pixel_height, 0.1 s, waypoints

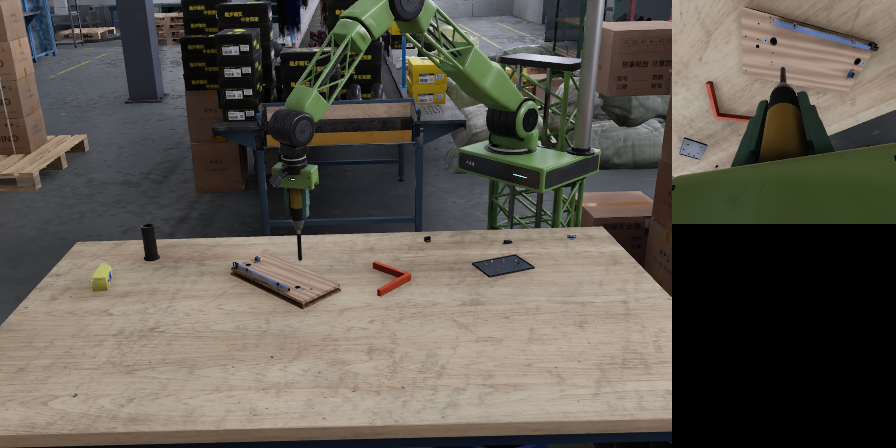R -121 636 1687, 1 100 6, -95 -1 33, 34. Base. Camera 845, -1 37 93, 100 3 0

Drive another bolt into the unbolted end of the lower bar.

R298214210500500500489 B554457527
